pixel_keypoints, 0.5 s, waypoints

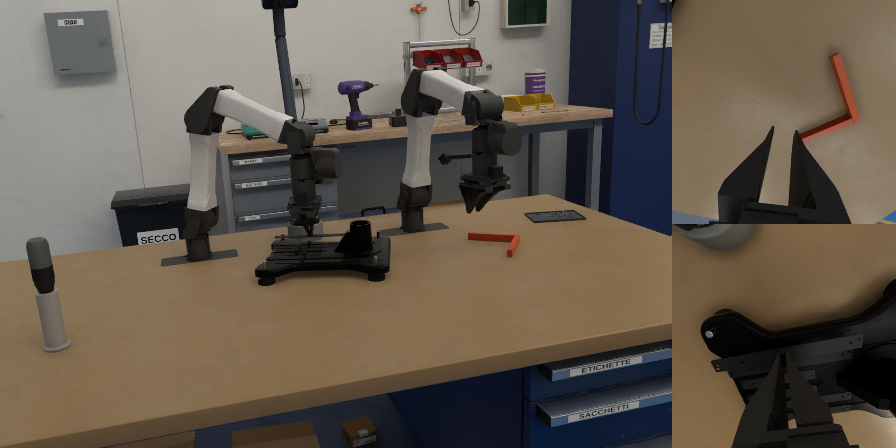R -66 14 1586, 7 96 27, 99 -4 -11, 7. L 334 -39 1520, 7 97 25, 89 -17 42, 24. Camera 1251, -6 -96 -26

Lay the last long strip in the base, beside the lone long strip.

R469441502469510501476510502 L634402500642472500628477500
